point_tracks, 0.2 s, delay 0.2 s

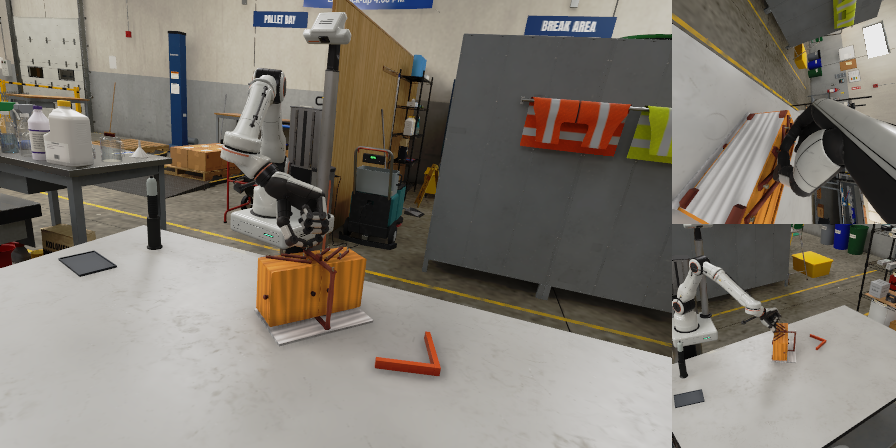R -67 60 942, 22 95 -24, 86 -7 51, 0, tips 24 55 154, 26 76 156, 9 61 101, -14 58 90, -30 56 81. Base. Camera 503, 10 -95 -30
0: (298.2, 201.8, 0.970)
1: (304.2, 247.5, 0.936)
2: (311.4, 246.7, 0.947)
3: (0.024, 0.055, 0.154)
4: (0.026, 0.076, 0.156)
5: (0.009, 0.061, 0.101)
6: (-0.014, 0.058, 0.090)
7: (-0.030, 0.056, 0.081)
base: (0.000, 0.000, 0.000)

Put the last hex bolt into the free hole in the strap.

0: (296.0, 203.9, 0.984)
1: (304.4, 246.9, 0.937)
2: (311.8, 246.0, 0.948)
3: (0.025, 0.056, 0.154)
4: (0.027, 0.075, 0.156)
